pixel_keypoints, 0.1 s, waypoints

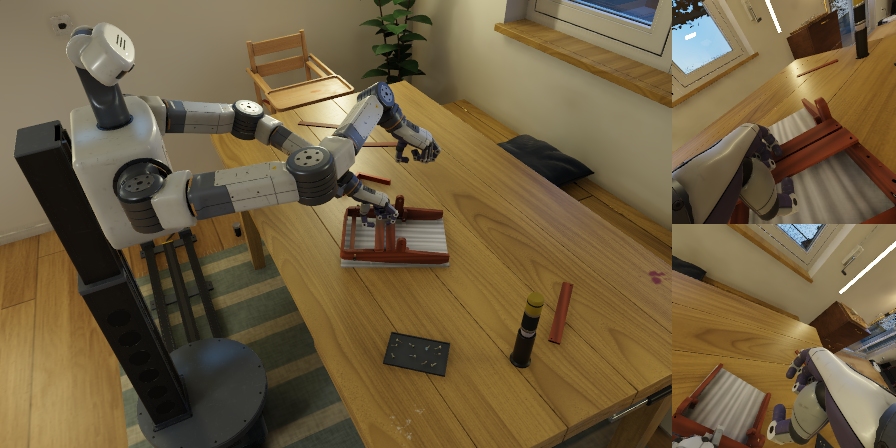R 217 -161 1358, 7 78 63, 99 1 -13, 24, tips 17 19 106, 17 74 107, 7 43 75, -10 40 66, -21 39 59. L 136 9 1529, 22 87 43, -97 14 21, 19, tips 16 -23 107, 17 -71 107, 6 -43 73, -10 -41 63, -22 -39 58. Base. Camera 1037, -7 -77 -63

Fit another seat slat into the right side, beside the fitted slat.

R581351500571409501587410501m500500499r500500500l500501499 L536450500539504499549501500t500500500i501501500m500500500r500500501l500500501
